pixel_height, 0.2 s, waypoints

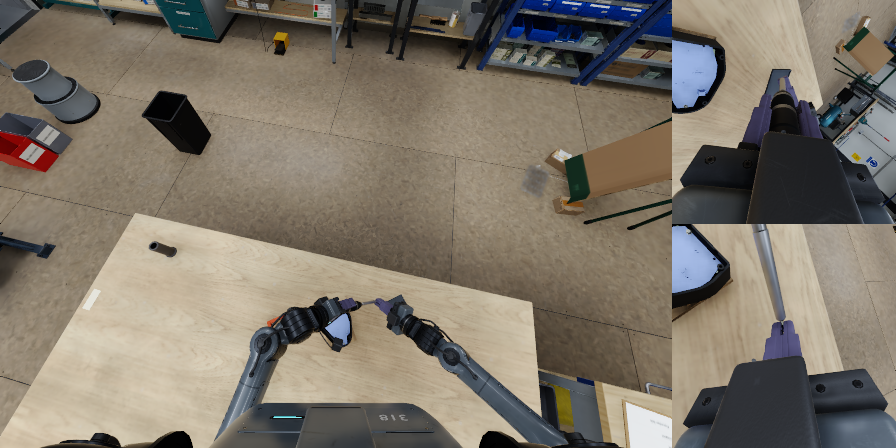R 162 883 29, -56 64 53, 28 -45 85, 2. L 36 770 15, 64 73 24, 59 -67 46, 31. Base. Head 0 69. Camera 970, 0 93 36, 100 0 0

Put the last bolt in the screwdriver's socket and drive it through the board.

R379302088500500500498 L347305199500500499469 B500500500
